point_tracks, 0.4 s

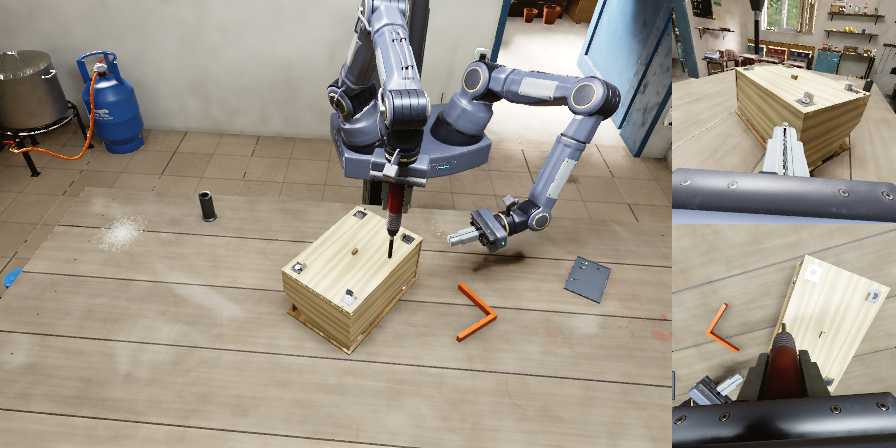R 126 -40 1032, -1 74 67, -97 -17 18, 32. L 303 41 1262, -95 29 -9, -27 -65 71, 2. Base. Camera 1033, 1 -74 -67
0: (400.1, 156.5, 0.951)
1: (406.9, 206.0, 1.027)
2: (382.6, 201.9, 1.037)
10: (495.8, 225.6, 1.273)
11: (450.9, 236.2, 1.270)
12: (454.6, 242.0, 1.254)
base: (0.000, 0.000, 0.000)

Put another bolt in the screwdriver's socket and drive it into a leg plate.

0: (436.8, 138.3, 0.984)
1: (438.5, 187.0, 1.061)
2: (419.3, 184.0, 1.069)
10: (495.8, 225.6, 1.273)
11: (451.0, 236.5, 1.269)
12: (454.4, 241.7, 1.255)
